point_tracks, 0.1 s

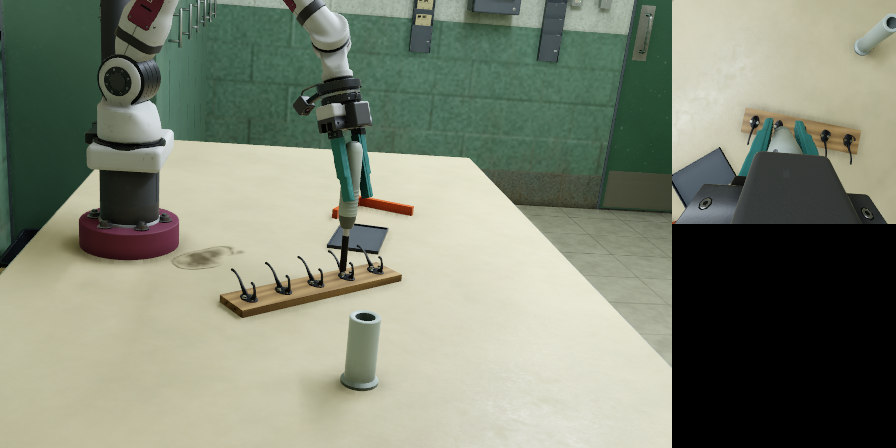R 33 -50 1243, 17 98 5, -72 16 -68, 30. Camera 1252, 8 -95 -31
0: (343.0, 114.6, 1.237)
1: (367.1, 189.0, 1.260)
2: (344.9, 193.2, 1.226)

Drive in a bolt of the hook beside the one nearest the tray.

0: (342.8, 116.0, 1.237)
1: (360.5, 191.7, 1.250)
2: (351.5, 193.4, 1.236)
